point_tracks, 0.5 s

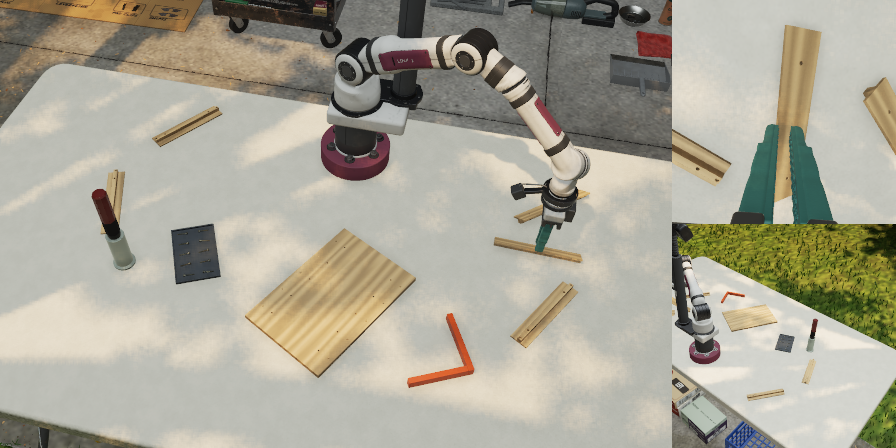R 444 41 1517, -1 64 77, 25 -74 62, 10. Camera 1241, 1 -63 -77
0: (553.3, 205.8, 1.424)
1: (538.9, 247.3, 1.508)
2: (539.9, 236.7, 1.526)

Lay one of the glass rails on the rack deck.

0: (551.2, 209.7, 1.435)
1: (537.4, 250.6, 1.519)
2: (538.5, 240.1, 1.537)
